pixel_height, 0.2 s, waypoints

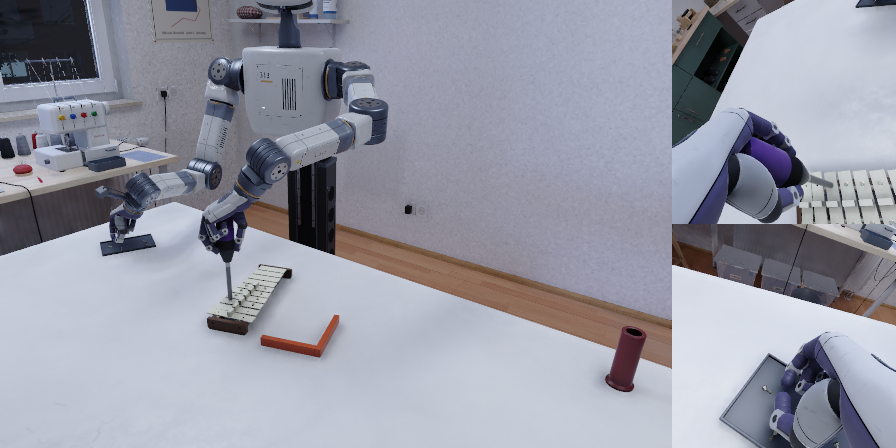R -654 602 1309, -25 95 -19, -61 0 79, 0, tips 17 36 106, 19 58 108, 6 44 74, -10 41 66, -22 39 60. L -239 447 957, 0 100 0, 100 0 7, 27, tips 14 -23 124, 24 -65 125, 6 -65 125, -10 -44 56, -22 -42 51. Base. Camera 617, 0 38 93, 100 -1 0

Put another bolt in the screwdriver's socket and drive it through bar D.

R114241016t500500500i500500500m500500499r500500500l500501500 L224243175500497500485t503465487i497516494m500514495r500500500l500500501 B500500500
